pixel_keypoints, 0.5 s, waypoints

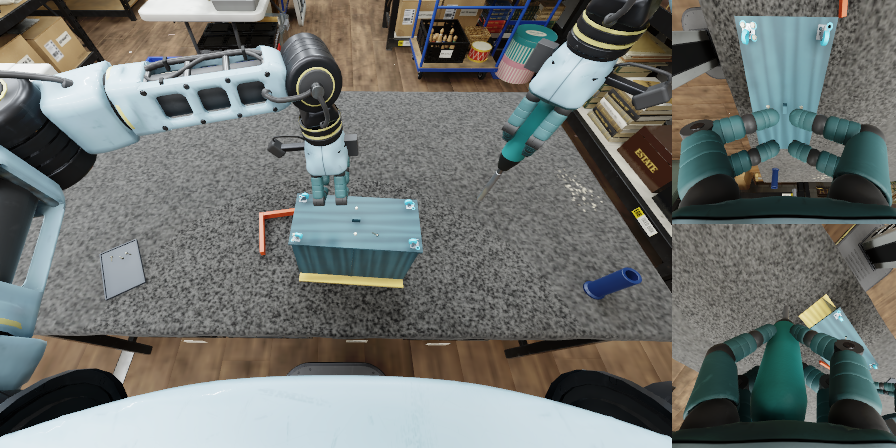R 288 -132 415, 2 49 87, -71 62 -33, 13, tips 19 -15 129, 19 14 128, -19 6 128, -19 -7 128. L 0 -61 504, 14 54 83, 7 -84 53, 8, tips 19 12 109, 19 -12 109, -19 -12 109, -19 12 109. Base. Head 0 58. Camera 1440, 0 -53 -85

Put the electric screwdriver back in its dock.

R746253496688366492682376502t498526485i507464475m509479486r509521487 L558416591547469579548488576i500500500m500500500r500499500 B500500500
